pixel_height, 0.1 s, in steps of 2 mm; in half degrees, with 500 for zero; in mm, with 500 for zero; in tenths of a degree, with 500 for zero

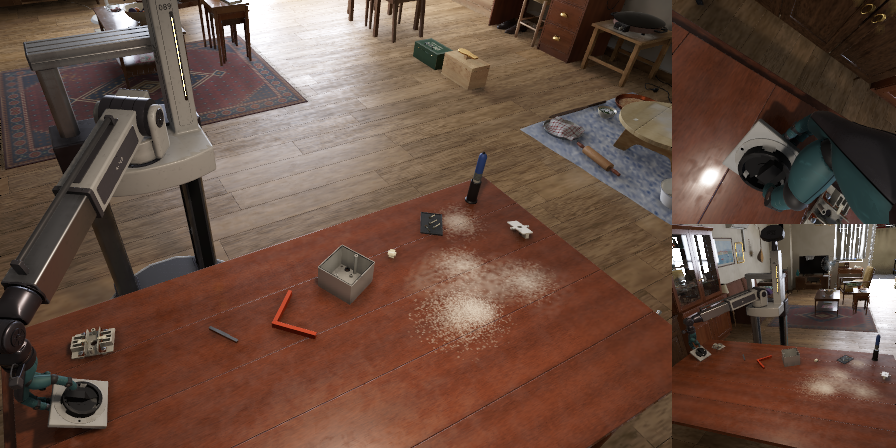R -601 1071 595, 62 76 20, -72 65 -23, 61, tips 15 11 122, 24 88 122, 7 85 123, -9 32 78, -19 33 70. Base. Camera 1919, 2 66 75, 100 -3 0

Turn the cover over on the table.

R059397420501500497503t500499500i499502500m500501500r500500500l500500500
